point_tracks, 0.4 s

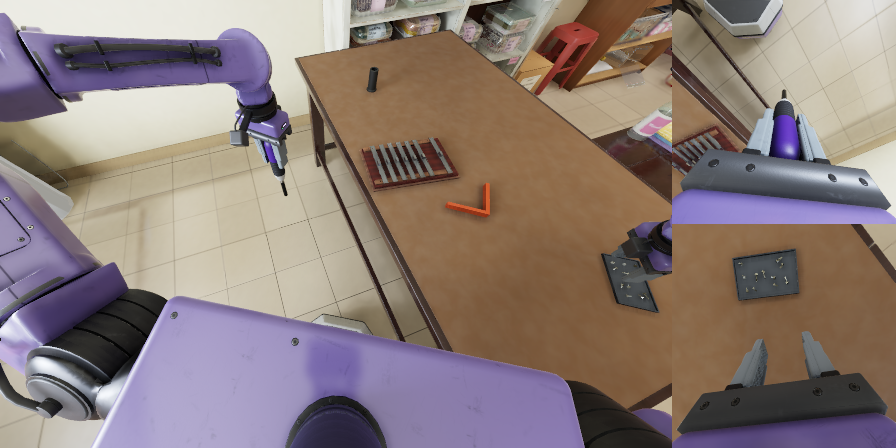R 673 96 525, 34 50 80, -18 87 -47, 50. L -146 -157 547, -1 48 88, -91 -37 20, 31. Base. Camera 645, 0 -48 -88
0: (670.7, 242.1, 0.429)
1: (620.8, 250.8, 0.541)
2: (633.6, 279.5, 0.508)
10: (260.0, 112.2, 0.441)
11: (265.2, 154.2, 0.552)
12: (283.4, 160.8, 0.542)
base: (0.000, 0.000, 0.000)

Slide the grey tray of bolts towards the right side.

0: (670.9, 244.6, 0.435)
1: (621.8, 252.9, 0.547)
2: (634.1, 281.4, 0.514)
10: (260.0, 111.7, 0.441)
11: (266.9, 154.5, 0.550)
12: (281.5, 159.8, 0.542)
